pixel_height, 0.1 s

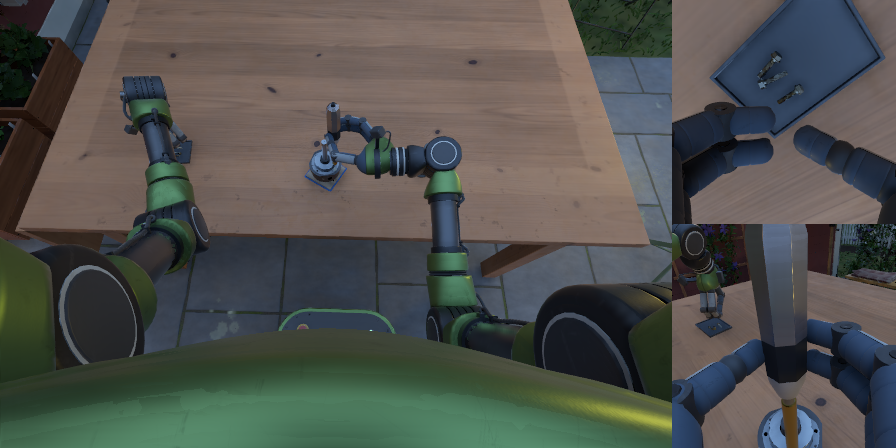R 0 600 452, -76 12 64, 64 -4 77, 22, tips 0 -19 144, 12 20 146, -12 20 145. L -466 778 565, 0 100 0, -73 1 68, 11, tips 0 15 129, 12 -14 130, -12 -13 130. Base. Camera 825, 0 93 36, 100 0 0

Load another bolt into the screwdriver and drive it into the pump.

R335131225500500500485t500522490i500479491m500481493 L173137048500500500501t500500500i500500500m500500500 B500500500
